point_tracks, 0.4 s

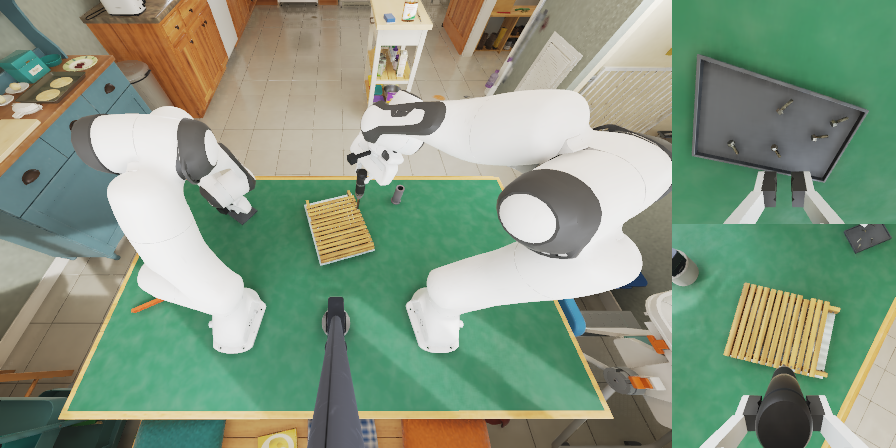R 95 -177 803, -40 64 66, -50 -75 43, 36. L -464 -63 1022, 5 50 87, 95 25 -19, 12. Head 0 60. Camera 1656, 0 -50 -87
0: (379.4, 144.7, 0.725)
1: (366.0, 179.0, 0.791)
2: (357.4, 168.7, 0.815)
10: (220.5, 193.0, 0.918)
11: (236.4, 209.9, 1.019)
12: (230.3, 208.3, 1.025)
head: (-0.001, 1.048)

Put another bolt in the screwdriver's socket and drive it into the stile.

0: (379.8, 144.4, 0.724)
1: (365.5, 177.8, 0.793)
2: (358.4, 169.3, 0.812)
10: (220.7, 193.7, 0.920)
11: (235.3, 210.7, 1.022)
12: (229.1, 208.9, 1.026)
head: (-0.002, 1.049)
